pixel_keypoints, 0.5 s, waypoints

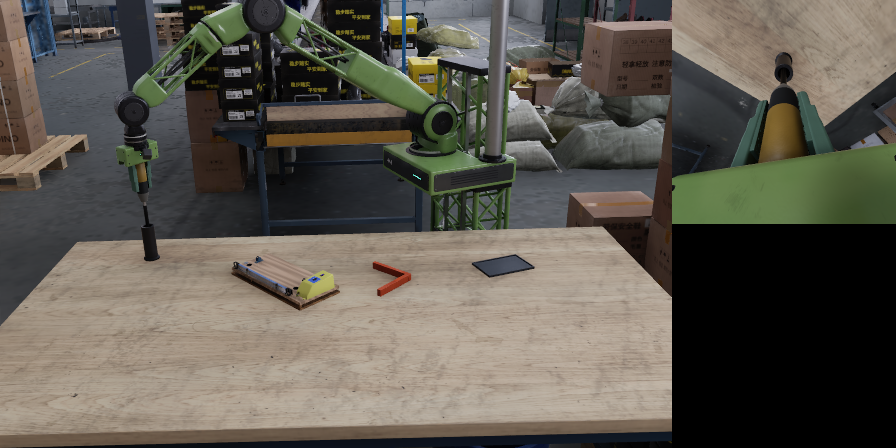R -573 -102 2014, 1 92 38, -63 31 -71, 34. Base. Camera 845, -3 -93 -37

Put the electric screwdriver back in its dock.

R303396503313451501301457504 B499500501
